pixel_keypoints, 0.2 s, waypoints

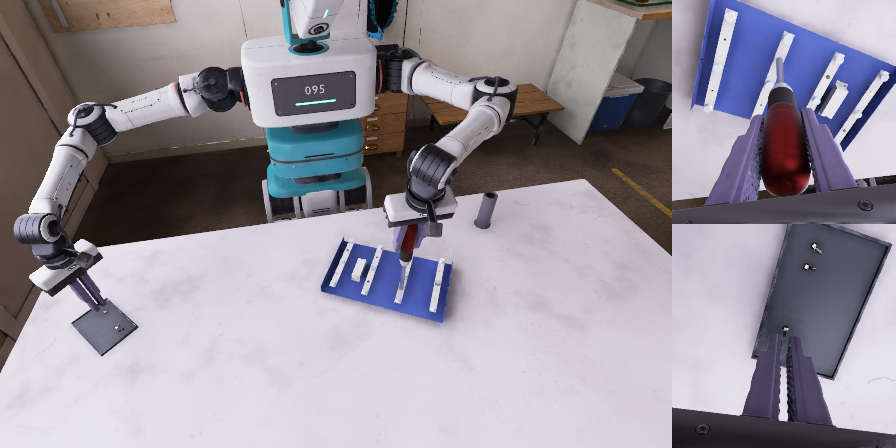R -600 200 946, 3 73 68, -48 61 -63, 7. L 157 42 842, -2 53 85, -98 15 -11, 34. Base. Camera 801, -4 -74 -68

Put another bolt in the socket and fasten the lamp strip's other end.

R238571501268610504256625499 L580483502559529502579525501 B500500500
